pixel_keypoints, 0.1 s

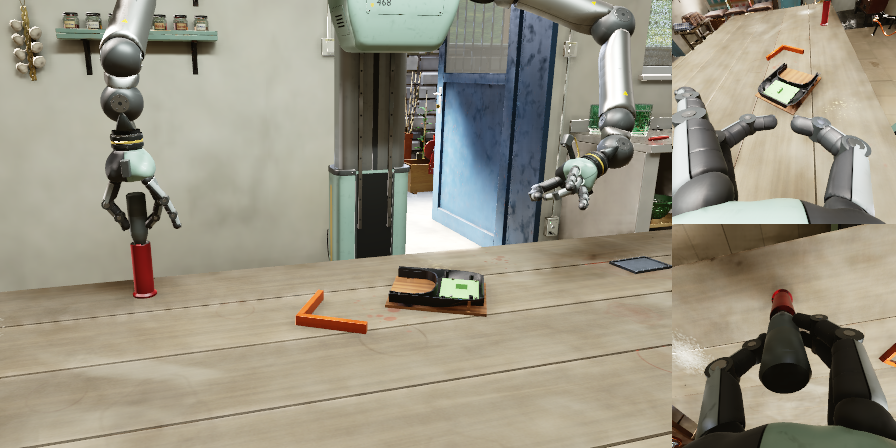R -396 -5 1142, 2 96 28, 98 -7 17, 26, tips 0 -23 144, 23 18 146, 0 22 146, -23 78 145. L 441 -55 1238, -83 47 -29, -35 -4 94, 14, tips 0 16 129, 23 -95 136, 0 -15 131, -23 -103 129. Base. Camera 1211, 0 -97 -26

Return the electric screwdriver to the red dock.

R295406501294496502311494500t500502500i500499500m500499500r500500500 L741424500697461498706461503t500500500i500496497m500500500r500500500 B500500500
